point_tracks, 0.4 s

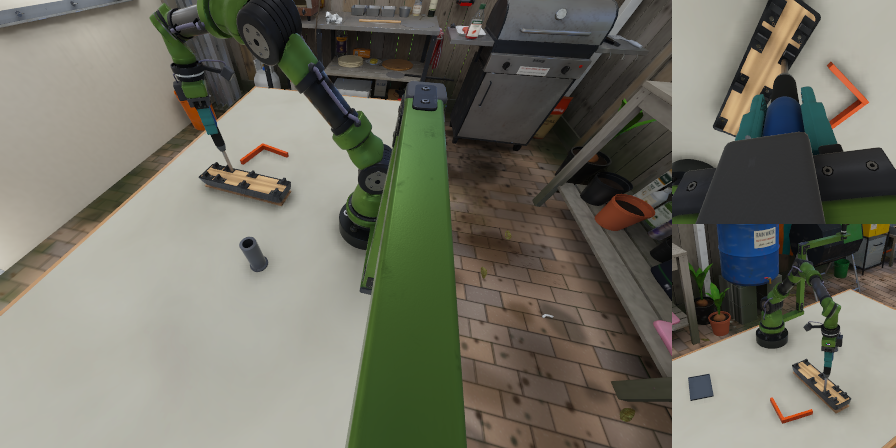R -362 -284 648, -5 63 77, -39 -73 57, 35. Camera 540, 0 -62 -78
0: (191.3, 77.9, 0.555)
1: (210.6, 129.5, 0.633)
2: (209.2, 120.5, 0.664)

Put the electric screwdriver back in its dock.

0: (191.0, 77.9, 0.555)
1: (209.8, 126.5, 0.643)
2: (209.3, 123.2, 0.654)
